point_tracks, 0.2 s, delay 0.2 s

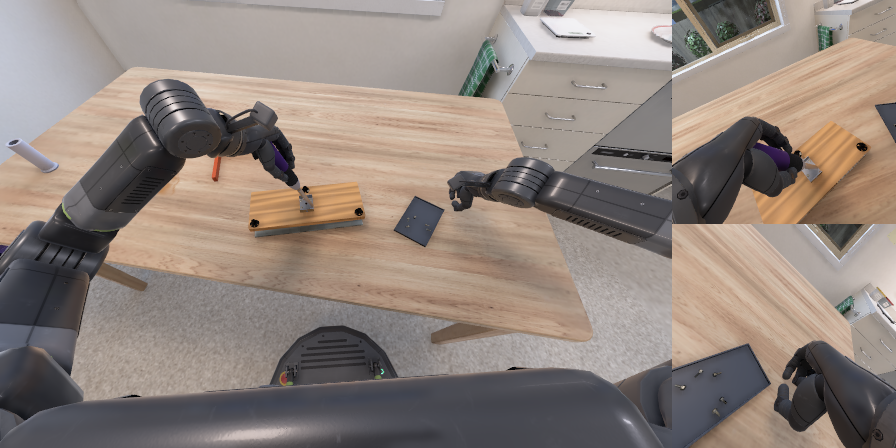R 323 -59 627, -1 53 85, 7 -85 53, 1, tips 17 36 106, 18 59 108, 7 44 74, -10 40 66, -21 39 60. L -111 -118 495, 29 53 80, -14 85 -51, 22, tips 16 -28 124, 24 -64 125, 5 -67 125, -10 -42 58, -22 -42 51. Base. Head -3 53. Camera 555, 0 -53 -85
0: (474.6, 170.2, 0.525)
1: (452.3, 204.8, 0.621)
2: (450.8, 198.9, 0.632)
3: (0.017, 0.036, 0.106)
4: (0.018, 0.059, 0.108)
5: (0.007, 0.044, 0.074)
6: (-0.010, 0.040, 0.066)
7: (-0.021, 0.039, 0.060)
10: (252.3, 120.0, 0.399)
11: (281.6, 176.1, 0.484)
12: (286.6, 162.2, 0.505)
13: (0.016, -0.028, 0.124)
14: (0.024, -0.064, 0.125)
15: (0.005, -0.067, 0.125)
16: (-0.010, -0.042, 0.058)
17: (-0.022, -0.042, 0.051)
base: (0.000, 0.000, 0.000)
head: (-0.059, 0.922)

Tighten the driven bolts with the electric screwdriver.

0: (474.4, 170.2, 0.525)
1: (452.2, 204.8, 0.621)
2: (450.6, 198.8, 0.633)
3: (0.017, 0.035, 0.106)
5: (0.006, 0.044, 0.074)
10: (239.9, 118.6, 0.394)
11: (276.0, 171.9, 0.482)
12: (279.3, 162.7, 0.495)
13: (0.014, -0.048, 0.117)
14: (0.022, -0.054, 0.121)
15: (0.005, -0.056, 0.120)
16: (-0.010, -0.042, 0.057)
17: (-0.021, -0.041, 0.051)
